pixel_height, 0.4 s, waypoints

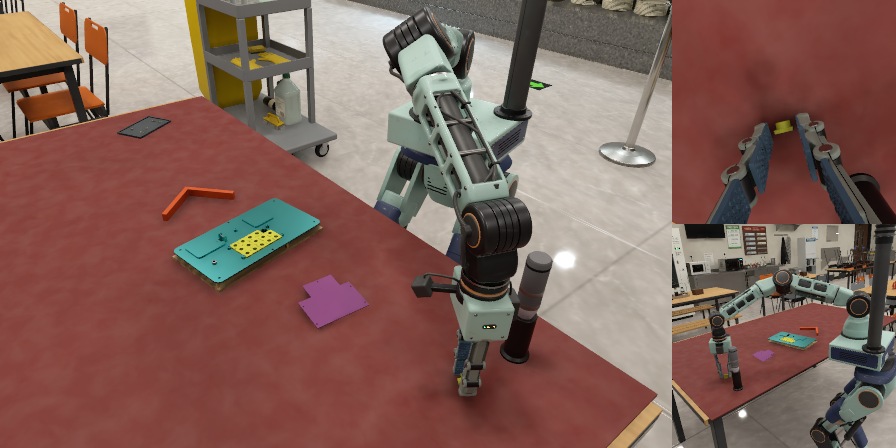R 198 643 529, 0 100 0, -3 0 100, 29. Base. Camera 671, 0 56 83, 100 1 0

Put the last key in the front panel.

R465374025500500500501
